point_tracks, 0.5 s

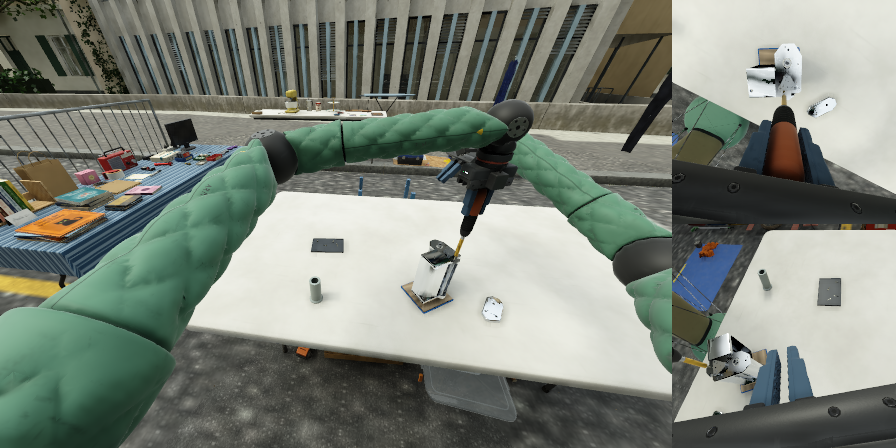R 362 -156 762, -67 70 23, -29 -54 79, 10. L 357 -37 583, 2 83 56, 99 -10 12, 30. Base. Camera 675, -1 -83 -56
0: (470.0, 149.6, 0.734)
1: (444.3, 178.8, 0.750)
2: (438.5, 175.5, 0.773)
10: (489.1, 163.8, 0.515)
11: (480.7, 208.0, 0.586)
12: (463.3, 209.8, 0.580)
base: (0.000, 0.000, 0.000)

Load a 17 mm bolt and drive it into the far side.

0: (469.9, 149.6, 0.734)
1: (444.3, 178.8, 0.750)
2: (438.5, 175.5, 0.774)
10: (488.5, 164.8, 0.517)
11: (475.1, 209.2, 0.586)
12: (468.1, 210.0, 0.583)
